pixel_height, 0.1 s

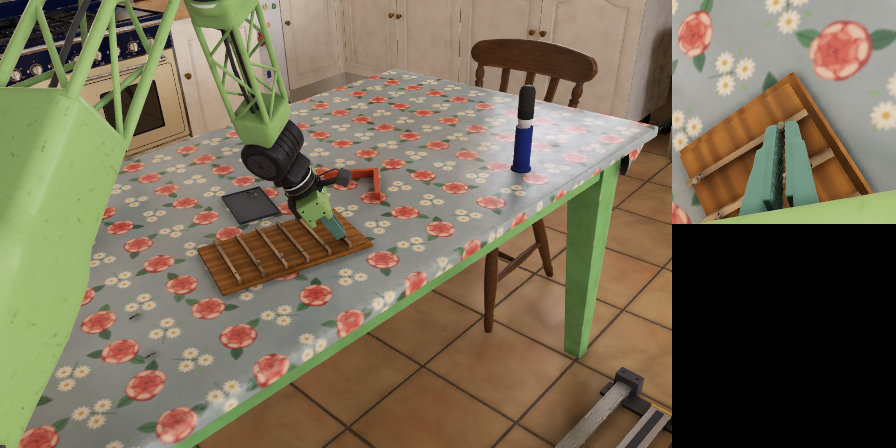R -34 611 1013, 44 88 17, 13 12 -98, 6. Base. Camera 633, -4 50 87, 100 7 0

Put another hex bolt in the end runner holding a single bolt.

R341235021500500500494 B500500500
